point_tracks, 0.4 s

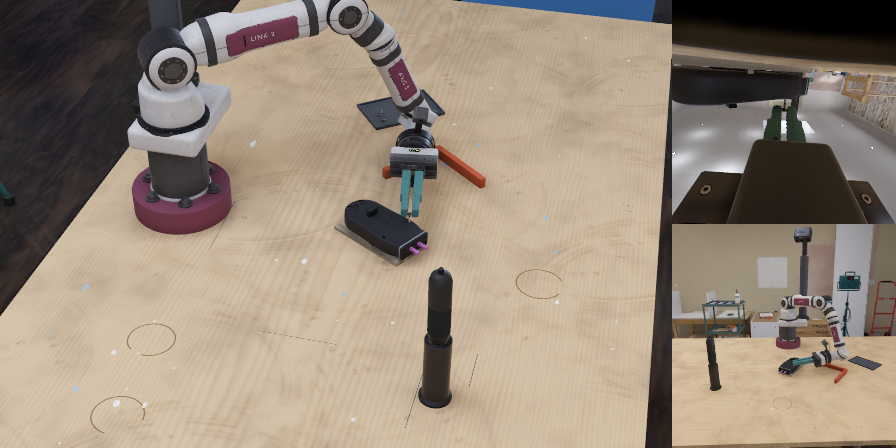R 123 -25 1856, -11 68 -72, 99 6 -9, 6. Camera 1160, -1 -80 -60
0: (413.1, 161.1, 1.943)
1: (401.1, 207.3, 1.857)
2: (416.9, 208.1, 1.855)

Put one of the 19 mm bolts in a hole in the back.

0: (412.9, 164.2, 1.947)
1: (402.7, 210.6, 1.861)
2: (415.0, 211.3, 1.859)
